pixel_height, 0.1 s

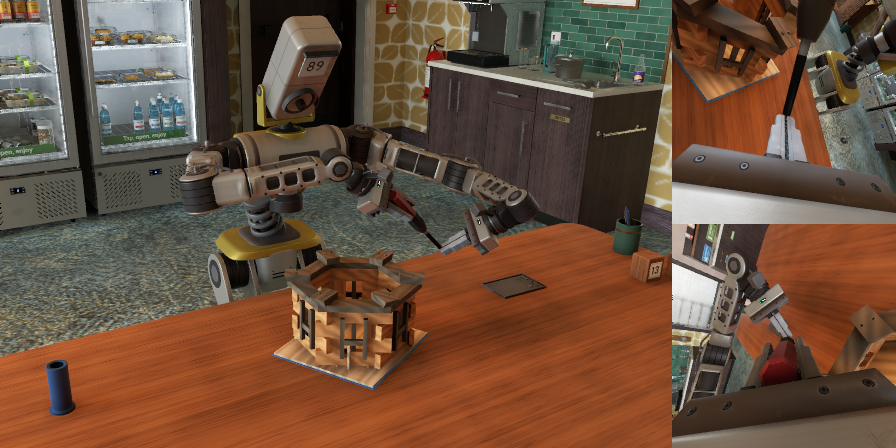R 168 526 1544, 79 57 25, -19 61 -77, 30. L 275 649 1619, -78 60 20, -11 -43 89, 2. Base. Camera 827, 0 34 94, 100 -1 0

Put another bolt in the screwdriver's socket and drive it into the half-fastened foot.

R406209301500500500470 L445247178500500500514
